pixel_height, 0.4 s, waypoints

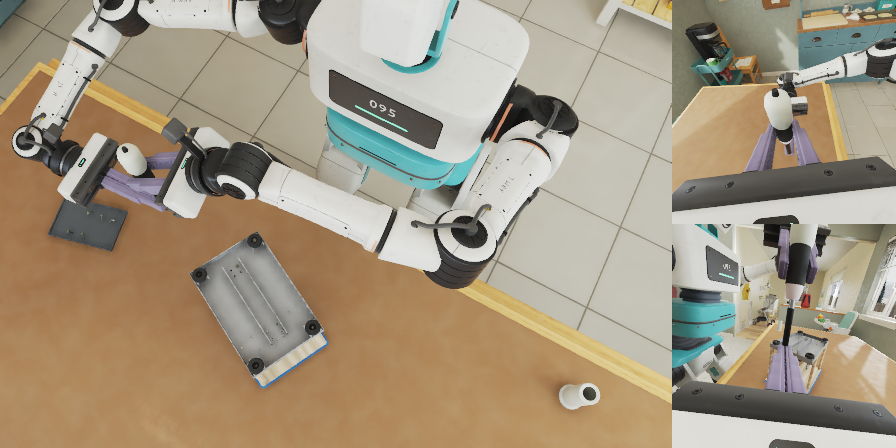R -320 1000 403, 91 10 -41, -41 0 -91, 1. L -311 868 399, -74 61 26, 34 0 94, 29. Base. Camera 1220, 0 94 34, 100 0 0

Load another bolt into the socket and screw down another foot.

R159202217500500500499 L142174350499500500471 B499500500
